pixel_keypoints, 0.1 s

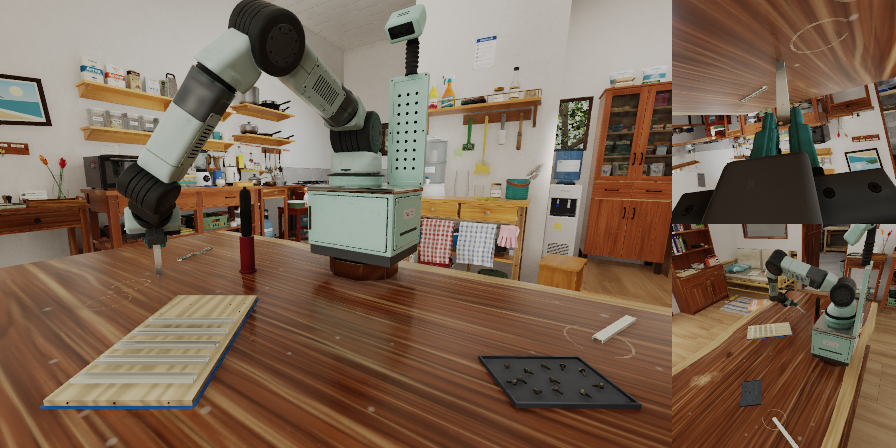R -418 39 699, -42 45 78, -86 8 -51, 14. Camera 270, 1 -99 -16

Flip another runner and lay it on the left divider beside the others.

R318487510328537489314539494
